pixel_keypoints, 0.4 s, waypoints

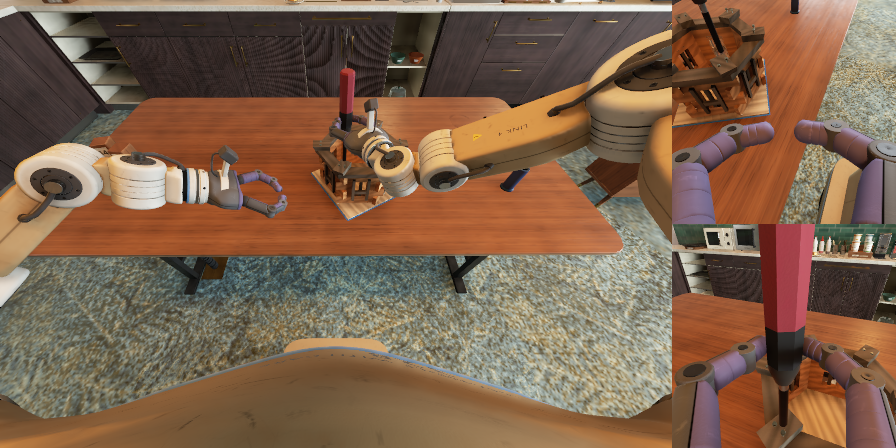R 26 -250 543, -35 -68 64, 94 -26 22, 23, tips 0 -20 146, 0 20 146. L -112 -65 484, 79 -1 61, 41 75 -52, 15, tips 0 16 130, 0 -15 130. Base. Head 0 55. Camera 629, 0 -57 -82

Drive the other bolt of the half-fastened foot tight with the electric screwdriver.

R531387514504355515516352509t500525489i500461478 L387446500i500500500 B500500500 E500500
